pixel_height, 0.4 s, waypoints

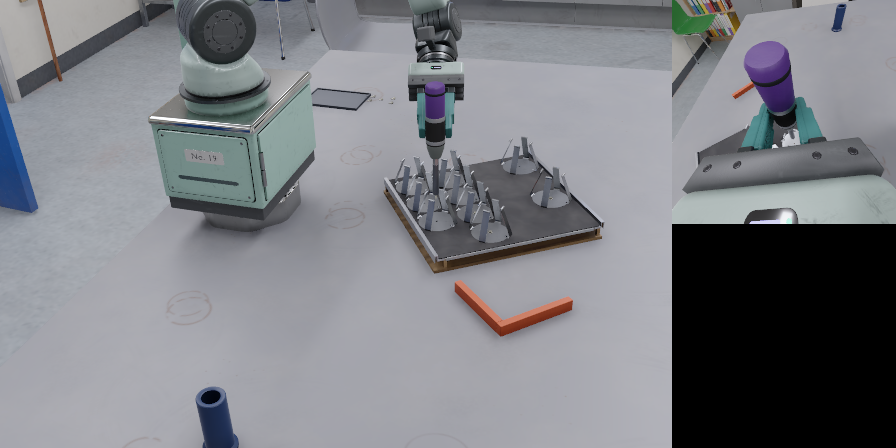R 123 602 1261, -11 50 -86, -99 0 12, 33. Camera 812, -4 52 85, 100 7 0

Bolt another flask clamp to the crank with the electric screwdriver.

R435139189500500500467
